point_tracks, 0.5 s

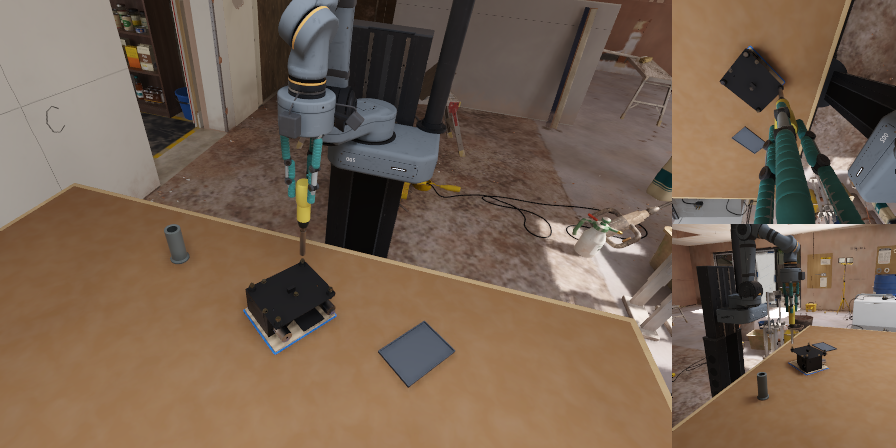R -65 -69 725, -8 78 62, -60 -53 59, 34. Base. Camera 704, 8 -77 -63
0: (304.8, 134.7, 0.651)
1: (310.6, 196.0, 0.709)
2: (296.1, 183.4, 0.742)
base: (0.000, 0.000, 0.000)

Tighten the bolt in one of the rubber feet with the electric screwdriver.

0: (304.7, 140.7, 0.660)
1: (305.9, 196.6, 0.728)
2: (300.6, 191.9, 0.740)
